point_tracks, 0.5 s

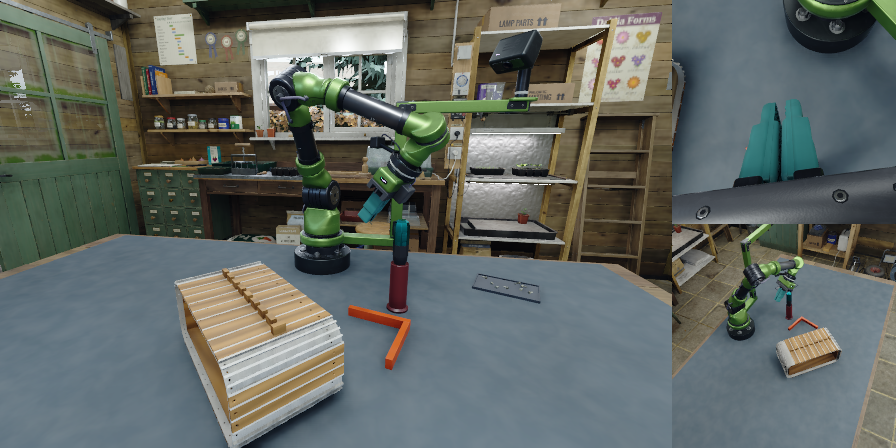R 70 -21 693, -47 67 57, 61 -21 76, 6. Camera 366, 0 -97 -26
0: (397.9, 172.4, 0.625)
1: (363.2, 214.6, 0.683)
2: (369.4, 212.4, 0.703)

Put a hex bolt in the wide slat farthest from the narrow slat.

0: (365.1, 192.7, 0.589)
1: (317.2, 225.2, 0.633)
2: (321.2, 222.8, 0.650)
